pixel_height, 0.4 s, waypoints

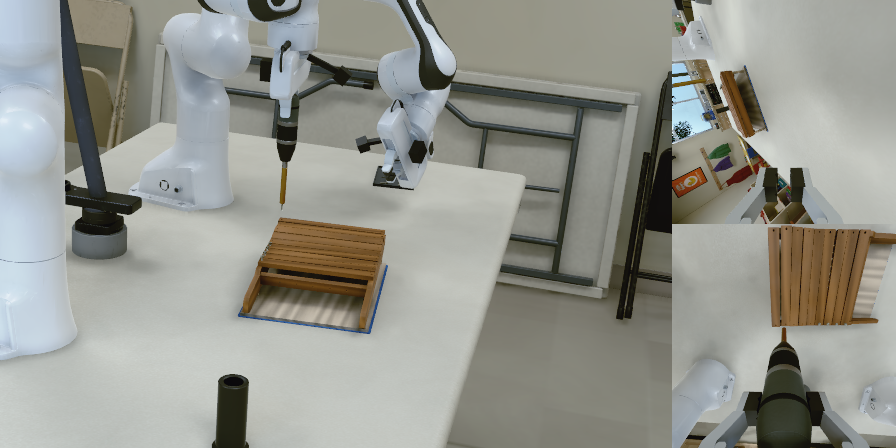R -50 456 1862, 0 100 0, -14 0 -99, 37. L 163 649 2140, -35 60 -72, 37 79 48, 10. Camera 751, 3 34 94, 100 -8 0

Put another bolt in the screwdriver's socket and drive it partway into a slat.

R287108291499501499465 L392170085499557436500
